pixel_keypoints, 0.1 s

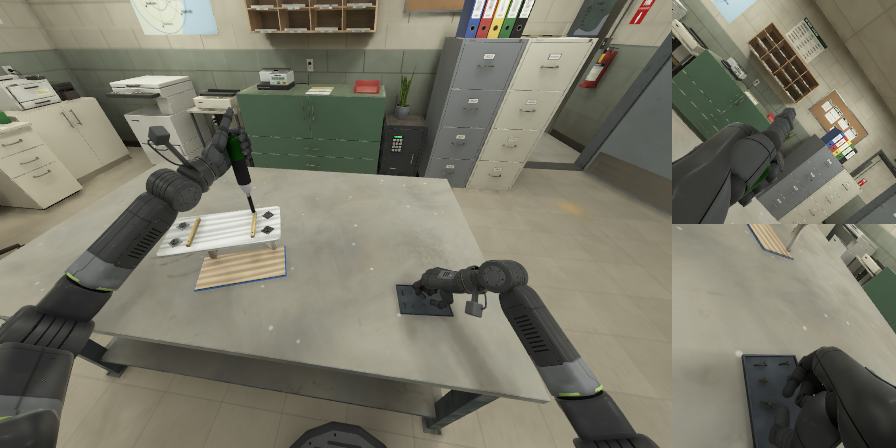R 262 222 646, -2 77 64, -75 -44 50, 3, tips 18 34 106, 18 60 107, 7 43 74, -10 40 66, -21 39 60. L -194 -216 552, 90 -35 27, 44 67 -59, 0, tips 65 -95 80, 22 -42 78, 5 -40 78, -11 -36 75, -29 -45 76. Base. Head 7 38. Camera 1376, -1 -76 -65

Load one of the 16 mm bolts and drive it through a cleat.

R603574499595619496585609503t500500501i500500500m500500500r500500500l500500500 L369385493422370490419363498t499499500i501499495m500498495r500499496l500500499 B500500500
